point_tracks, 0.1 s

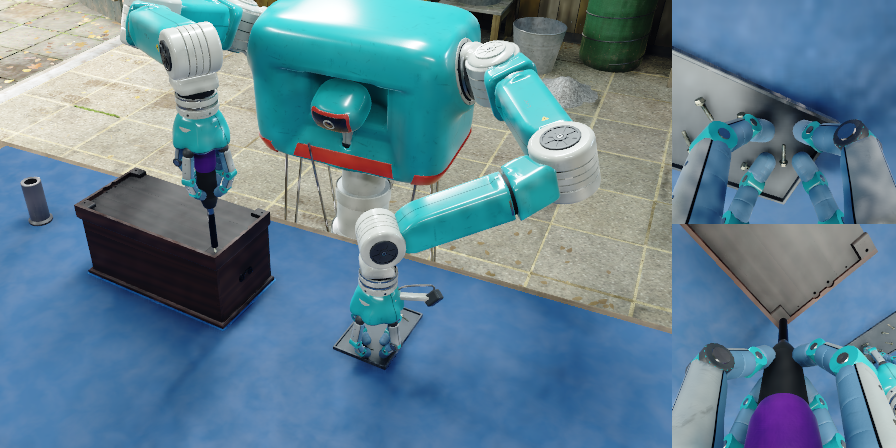R -193 -56 1084, 1 82 57, 90 24 -35, 22, tips 0 -18 122, 18 0 122, 0 17 123, -18 0 123. L 64 197 1172, 0 82 57, 65 43 -62, 24, tips 0 19 123, 19 0 123, 0 -19 123, -18 0 123. Base. Camera 837, 0 -83 -56
0: (197.9, 113.3, 1.015)
1: (195.3, 182.5, 1.091)
2: (218.8, 188.7, 1.076)
3: (0.000, -0.018, 0.122)
4: (0.018, 0.000, 0.122)
5: (0.000, 0.017, 0.123)
6: (-0.018, 0.000, 0.123)
10: (376.8, 287.0, 1.104)
11: (383.7, 351.4, 1.159)
12: (365.0, 336.9, 1.186)
13: (0.000, 0.019, 0.123)
14: (0.019, 0.000, 0.123)
15: (0.000, -0.019, 0.123)
16: (-0.018, 0.000, 0.123)
base: (0.000, 0.000, 0.000)

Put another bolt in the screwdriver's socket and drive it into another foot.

0: (197.7, 114.6, 1.016)
1: (199.2, 184.7, 1.090)
2: (214.5, 188.8, 1.080)
3: (0.000, 0.005, 0.107)
4: (-0.015, -0.001, 0.098)
5: (0.001, -0.016, 0.098)
6: (0.016, -0.001, 0.097)
10: (377.0, 287.6, 1.105)
11: (382.3, 350.5, 1.162)
12: (367.0, 338.6, 1.184)
13: (0.000, 0.015, 0.124)
14: (0.015, 0.000, 0.124)
15: (0.000, -0.015, 0.124)
16: (-0.014, 0.000, 0.124)
